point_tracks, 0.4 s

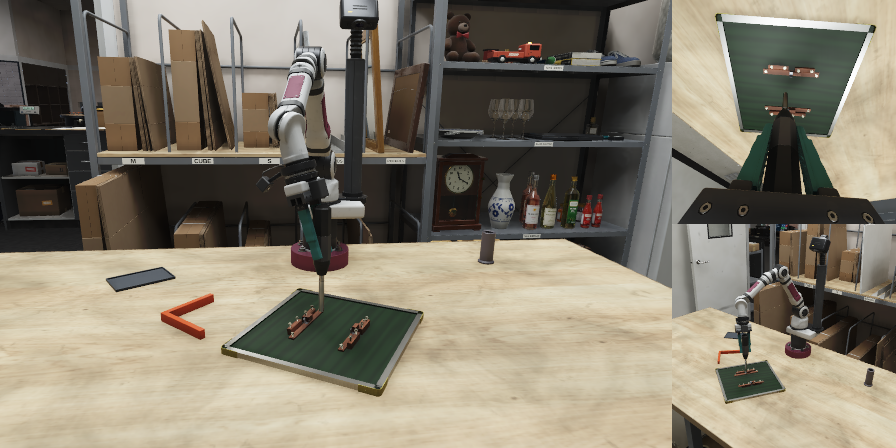R -28 51 875, 26 96 11, 42 -22 88, 33. Camera 1212, 2 -97 -25
0: (303.8, 189.4, 0.862)
1: (314.3, 253.1, 0.852)
2: (326.5, 245.7, 0.899)

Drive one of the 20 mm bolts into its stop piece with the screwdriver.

0: (273.3, 188.8, 0.866)
1: (287.2, 250.0, 0.871)
2: (292.9, 247.0, 0.890)
